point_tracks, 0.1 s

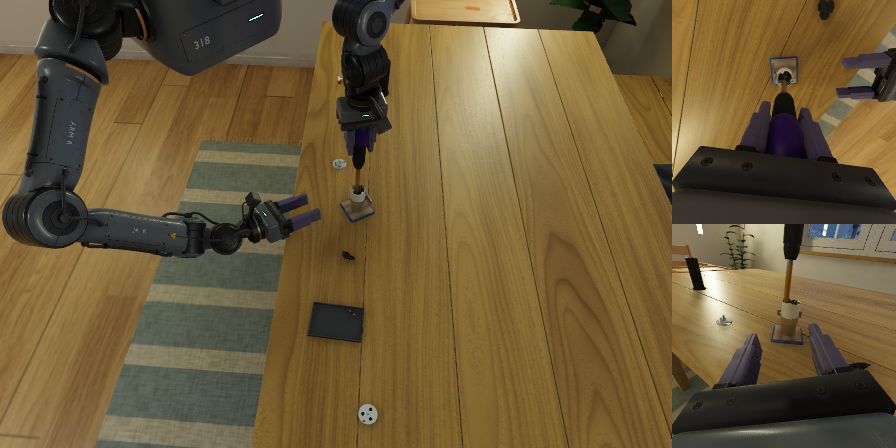R -65 -39 1067, 87 -34 34, 48 53 -70, 60. L 52 -171 984, 0 57 82, -97 18 -13, 34. Base. Camera 918, 0 -58 -81
0: (260.6, 223.8, 1.027)
1: (300.5, 198.3, 1.095)
2: (315.2, 215.1, 1.039)
10: (361.3, 101.1, 0.886)
11: (346.5, 146.7, 0.980)
12: (370.6, 142.7, 0.987)
base: (0.000, 0.000, 0.000)

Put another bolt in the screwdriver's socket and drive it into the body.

0: (260.3, 223.7, 1.027)
1: (300.3, 198.2, 1.096)
2: (315.0, 215.1, 1.040)
10: (360.9, 102.8, 0.891)
11: (353.8, 146.9, 0.988)
12: (362.6, 145.5, 0.990)
